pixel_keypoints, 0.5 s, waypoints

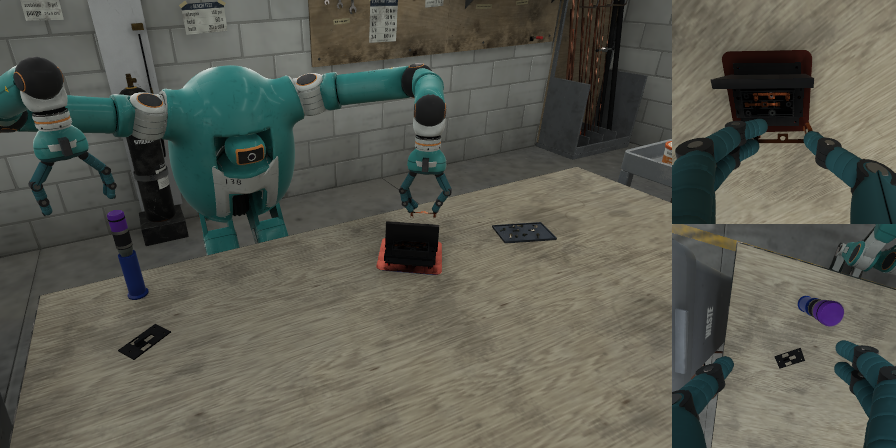R -516 -50 925, 3 88 47, 74 -33 58, 99, tips 0 -59 145, 12 58 147, -12 58 147. L 219 -45 1148, 3 91 42, 96 9 -25, 39, tips 0 28 145, 12 -24 145, -12 -32 147. Base. Camera 664, -3 -88 -47

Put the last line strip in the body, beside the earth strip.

R226375500210475498276447502t500500500i500500500m500500500 L589402501595473502578470499t500494498i500500500m500507499 B500483500
